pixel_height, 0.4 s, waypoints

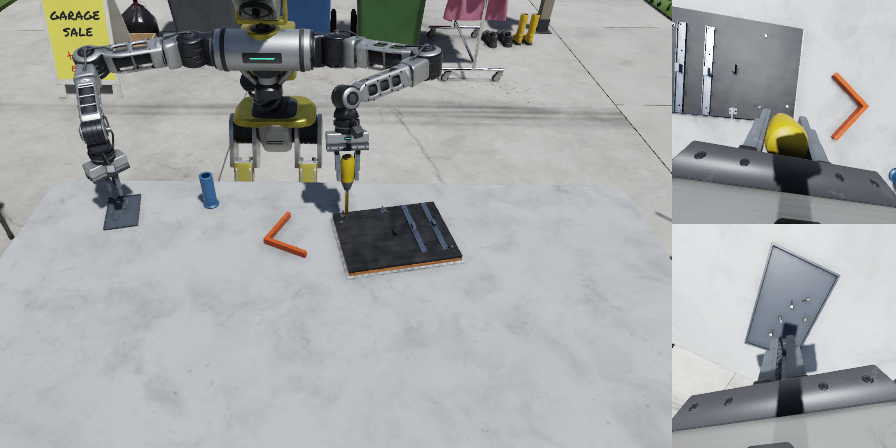R -648 926 1183, 0 100 0, -68 1 -73, 8. L 34 810 1112, 3 93 -37, -100 0 -8, 37. Base. Camera 978, 0 66 75, 100 0 0

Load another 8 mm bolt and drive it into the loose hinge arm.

R120200030500497500501 L347177162500500500490
